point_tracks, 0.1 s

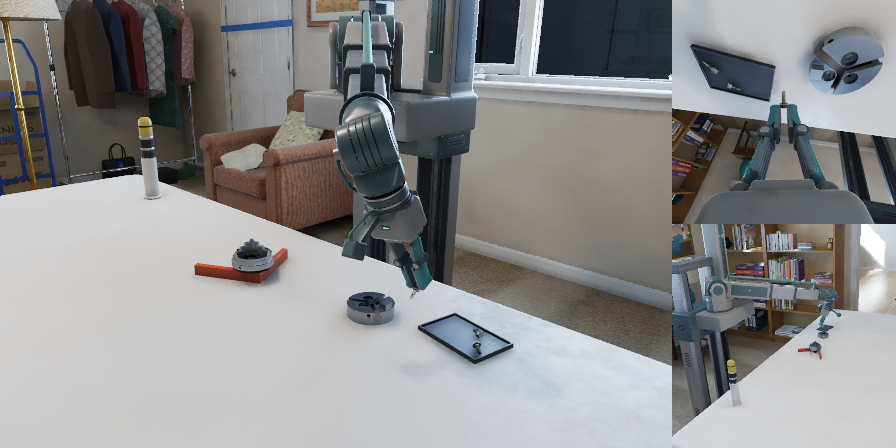R 123 80 831, 36 82 45, -72 -6 69, 7. Base. Camera 405, 0 -95 -31
0: (391.7, 210.3, 0.777)
1: (424.0, 277.3, 0.821)
2: (409.1, 275.0, 0.840)
base: (0.000, 0.000, 0.000)

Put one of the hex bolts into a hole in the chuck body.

0: (369.9, 210.1, 0.781)
1: (411.3, 271.7, 0.825)
2: (399.8, 269.0, 0.845)
